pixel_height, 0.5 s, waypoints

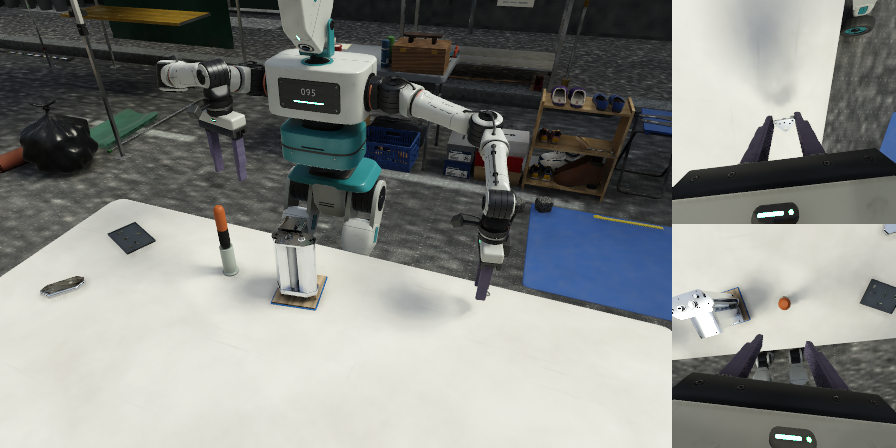R -294 586 1083, 0 100 0, -80 0 60, 78. L 354 824 865, 0 100 0, 20 0 98, 39. Base. Camera 887, -1 58 82, 100 2 0

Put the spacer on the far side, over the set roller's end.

R230170301 L420251172501501500490
